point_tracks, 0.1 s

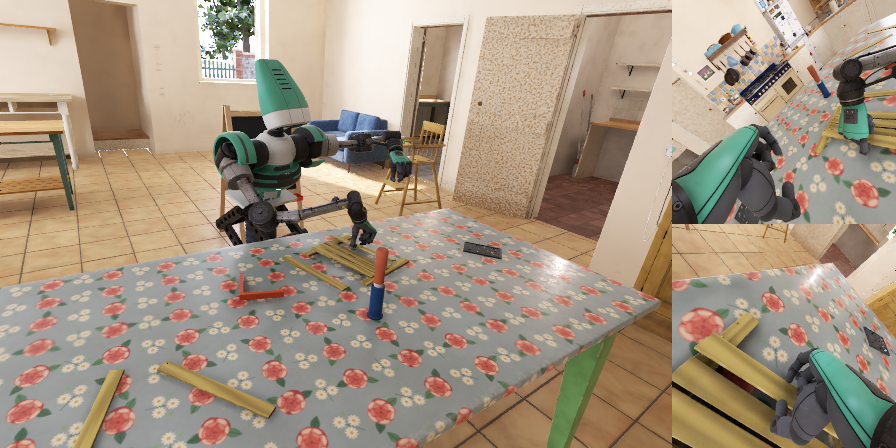R 85 93 1469, -19 95 24, 64 -7 77, 15, tips 16 26 106, 18 67 107, 6 45 63, -10 43 56, -22 42 51. L 245 -164 1526, 0 99 13, -23 -13 96, 25, tips 16 -19 106, 17 -74 107, 6 -43 74, -10 -40 66, -21 -39 60. Base. Camera 1424, 6 -92 -38
0: (363.3, 217.5, 1.440)
1: (354.3, 247.6, 1.455)
2: (359.6, 246.5, 1.482)
3: (0.016, 0.026, 0.106)
4: (0.018, 0.067, 0.107)
5: (0.006, 0.045, 0.063)
6: (-0.010, 0.043, 0.056)
7: (-0.022, 0.042, 0.051)
10: (396.5, 152.1, 1.510)
11: (393.7, 182.2, 1.547)
12: (397.9, 182.5, 1.504)
13: (0.016, -0.019, 0.106)
14: (0.017, -0.074, 0.107)
15: (0.006, -0.043, 0.074)
16: (-0.010, -0.040, 0.066)
17: (-0.021, -0.039, 0.060)
base: (0.000, 0.000, 0.000)

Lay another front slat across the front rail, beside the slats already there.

0: (363.3, 217.4, 1.440)
1: (355.4, 247.3, 1.461)
2: (358.5, 246.7, 1.476)
3: (0.017, 0.032, 0.104)
4: (0.018, 0.062, 0.105)
6: (-0.011, 0.044, 0.055)
7: (-0.021, 0.042, 0.051)
10: (396.5, 152.1, 1.510)
11: (393.6, 182.2, 1.547)
12: (397.9, 182.4, 1.504)
17: (-0.021, -0.039, 0.059)
